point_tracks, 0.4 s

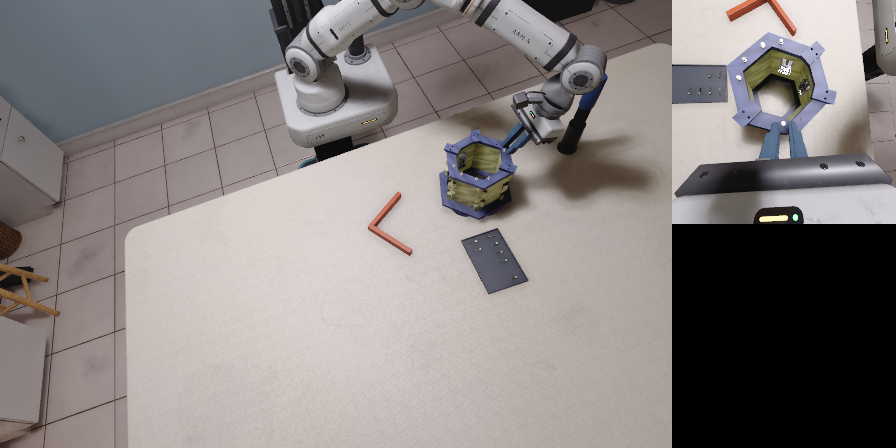R 405 -182 958, -26 48 84, -32 -86 39, 12. Base. Camera 937, -17 -50 -85
0: (544.3, 108.4, 0.858)
1: (512.1, 150.4, 0.952)
2: (505.5, 139.6, 0.964)
base: (0.000, 0.000, 0.000)

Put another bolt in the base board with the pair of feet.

0: (544.5, 105.4, 0.849)
1: (512.6, 148.3, 0.943)
2: (505.8, 137.5, 0.956)
